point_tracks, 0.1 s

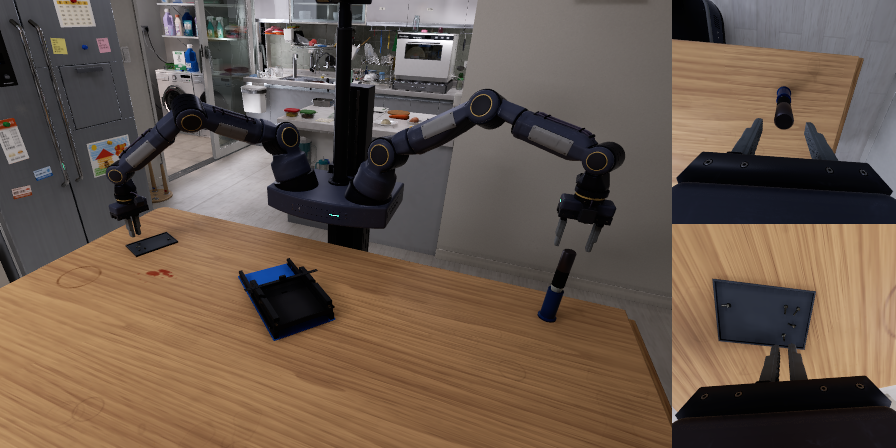R -707 29 1378, -2 89 45, -55 37 -75, 12. L 601 49 993, -3 89 46, 93 20 -32, 60. Base. Camera 723, 3 -89 -46
0: (126.6, 200.1, 1.324)
1: (138.2, 229.6, 1.390)
2: (129.8, 233.1, 1.366)
10: (587.5, 199.0, 0.938)
11: (590.0, 245.8, 0.980)
12: (554.6, 239.0, 1.006)
base: (0.000, 0.000, 0.000)

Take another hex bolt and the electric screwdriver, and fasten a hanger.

0: (126.9, 202.2, 1.327)
1: (138.5, 231.5, 1.394)
2: (130.1, 235.0, 1.370)
10: (587.6, 199.1, 0.938)
11: (590.1, 245.8, 0.980)
12: (554.7, 239.1, 1.006)
